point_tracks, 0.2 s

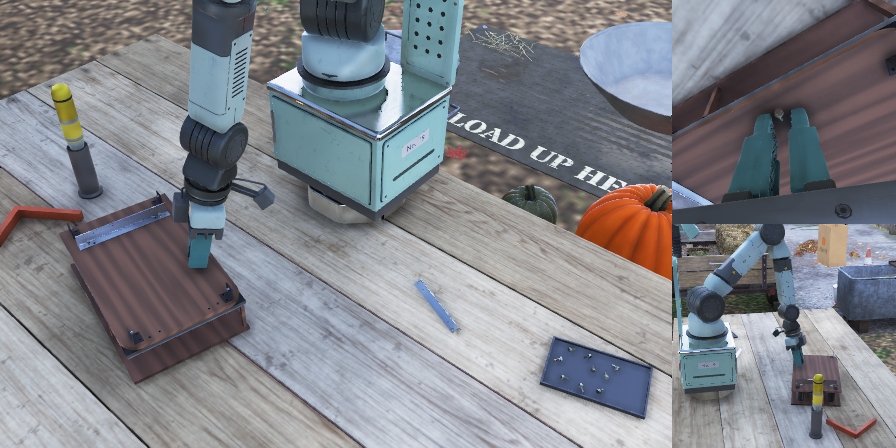R -221 50 1132, -22 77 60, 24 64 -73, 14. Camera 871, -1 -75 -66
0: (205.1, 194.5, 1.061)
1: (195.6, 247.3, 1.145)
2: (197.7, 261.6, 1.120)

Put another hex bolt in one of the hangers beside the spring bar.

0: (225.6, 195.6, 1.072)
1: (197.4, 245.9, 1.145)
2: (199.6, 260.2, 1.120)
